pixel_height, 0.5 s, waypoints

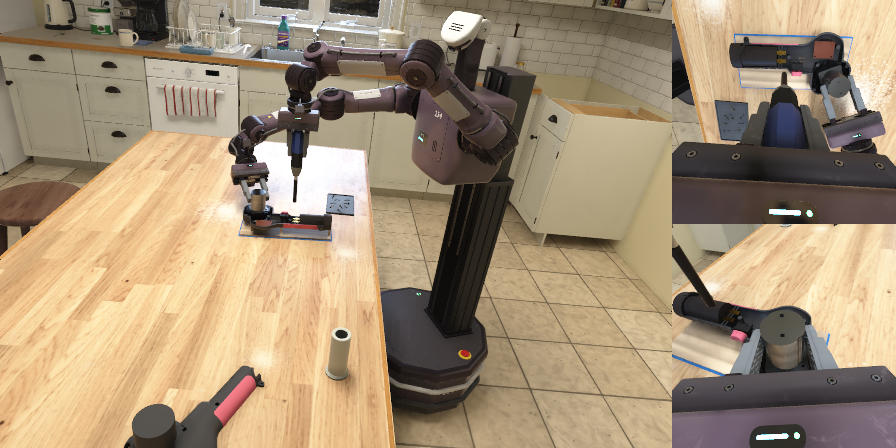R -182 637 1285, 38 43 -82, -91 0 -42, 45. L -68 476 1269, 0 100 2, -100 0 2, 32. Base. Camera 725, 4 48 87, 100 -9 0

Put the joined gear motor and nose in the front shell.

R257199079499500500490 L297151252500500500468 B500500500
